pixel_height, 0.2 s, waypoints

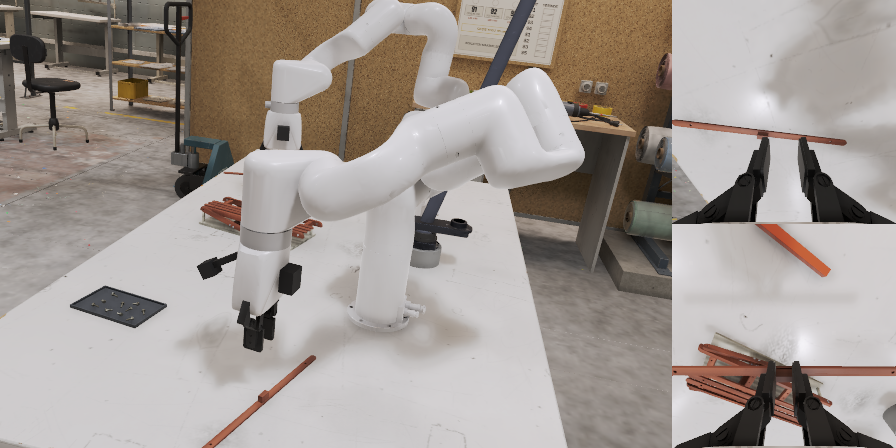R -108 448 1641, 1 100 -1, 100 0 9, 17. L -69 494 834, 0 100 1, 35 -1 94, 30. Camera 593, 4 35 94, 99 -10 0

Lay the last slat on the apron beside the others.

R275170140500519501492 L263357072499511500500
